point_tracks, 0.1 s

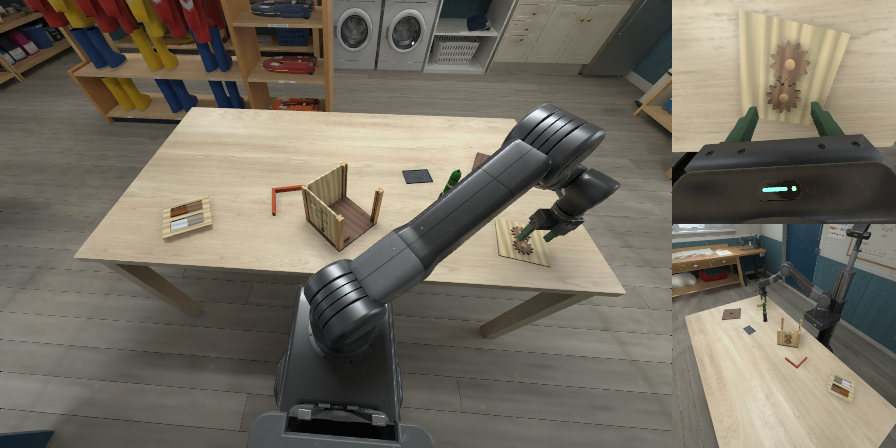R 645 44 802, 0 59 81, 100 2 -1, 76. Base. Camera 742, 0 -59 -81
0: (561.0, 213.5, 0.706)
1: (518.8, 236.2, 0.803)
2: (548.7, 236.7, 0.802)
base: (0.000, 0.000, 0.000)

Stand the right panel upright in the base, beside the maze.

0: (555.3, 218.0, 0.724)
1: (514.7, 239.7, 0.821)
2: (543.9, 240.2, 0.820)
